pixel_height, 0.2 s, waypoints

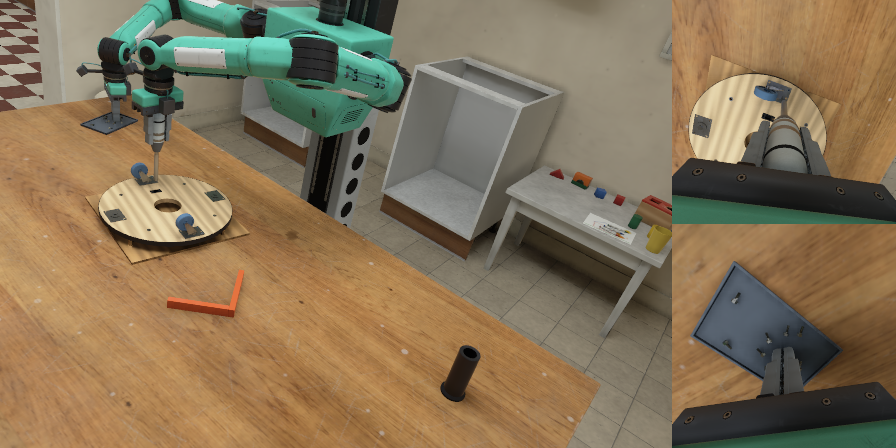R -567 737 1626, 1 100 0, -48 1 88, 2. L -331 591 1231, 0 100 1, 65 0 76, 35. Base. Camera 752, 10 52 85, 98 -19 0

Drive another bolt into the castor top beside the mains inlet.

R115117014500500500498 L156138158500500500465 B500500500
